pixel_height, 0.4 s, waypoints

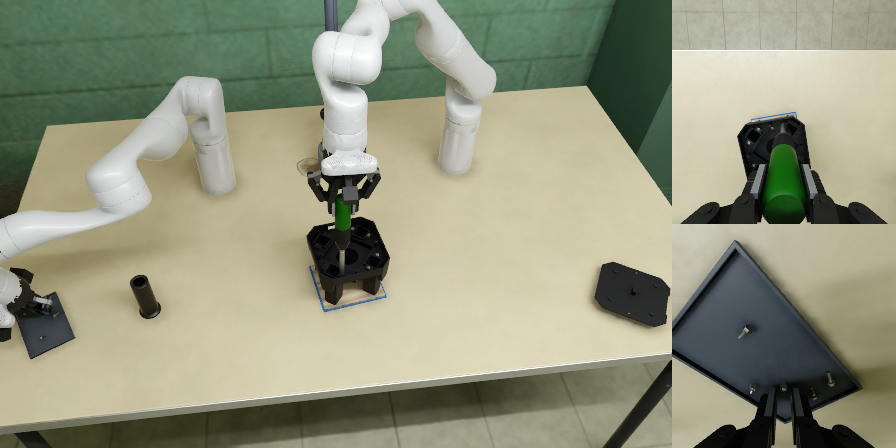R -665 1089 770, 5 93 36, -99 0 14, 13. L 9 794 795, -2 100 0, -99 -2 -11, 31. Camera 1121, 0 73 68, 100 1 0

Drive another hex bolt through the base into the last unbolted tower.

R038306032500500500495 L342205322500500500490
